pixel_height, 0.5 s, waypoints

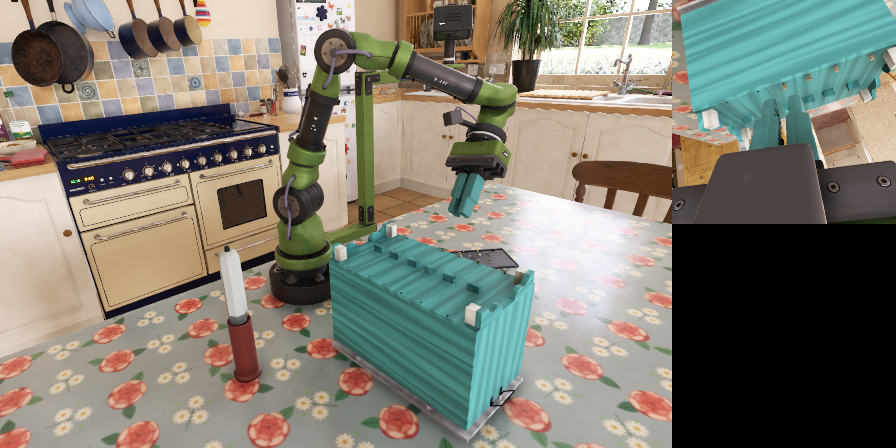R 207 258 659, -40 76 -50, 64 -16 -75, 10. Camera 500, -2 39 92, 100 5 0

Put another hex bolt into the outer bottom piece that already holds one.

R475205214464521447500
